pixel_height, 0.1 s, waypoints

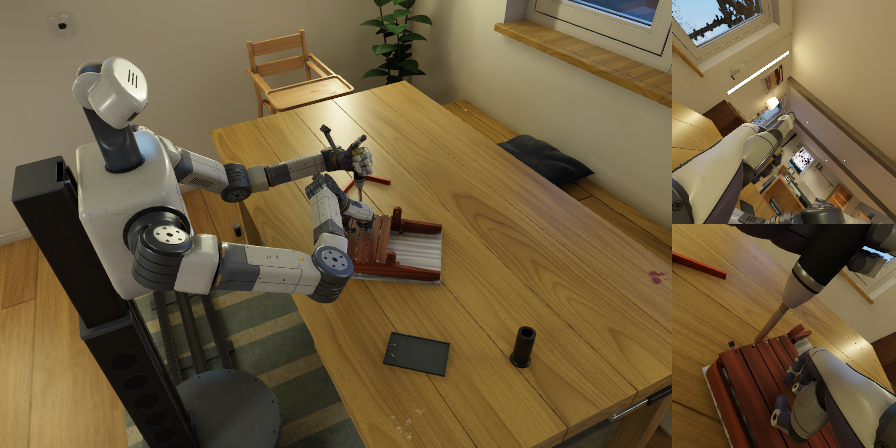R 1 970 1150, 0 100 0, 94 0 35, 7, tips 18 31 106, 18 63 107, 6 43 74, -10 40 66, -21 39 59. L -6 754 1184, -16 -23 -96, -94 33 7, 0, tips 69 -93 80, 22 -49 86, 5 -42 80, -11 -41 78, -29 -44 74. Base. Camera 1037, -4 63 78, 100 7 0

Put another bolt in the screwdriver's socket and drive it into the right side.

R358231067501500501501t500500500i500500500m500500499r500500500l500500500 L352165278501501500500t496498500i500502497m500500495r500499497l500500498 B500499500
